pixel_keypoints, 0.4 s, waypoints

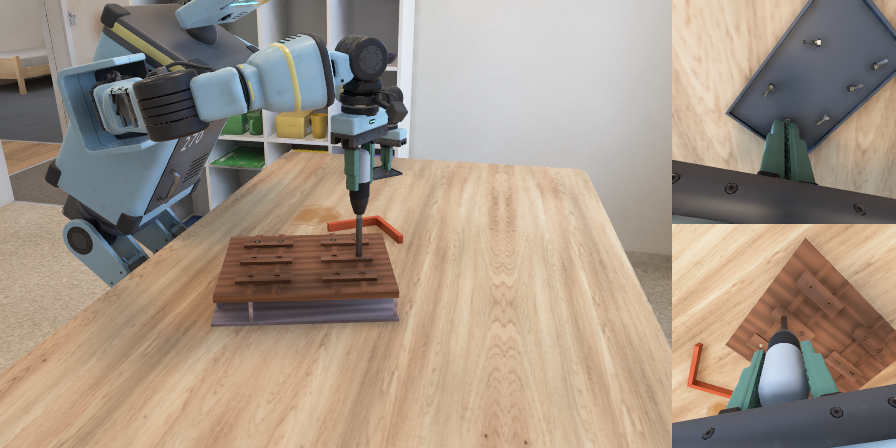R 42 -78 1016, 1 93 37, -57 31 -76, 36. L 156 -178 1783, 1 93 38, -84 -20 50, 2. Base. Camera 1286, -1 -93 -38

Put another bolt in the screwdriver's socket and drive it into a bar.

R523318499526417486519422513 L552338486545396482554398480 B500500500
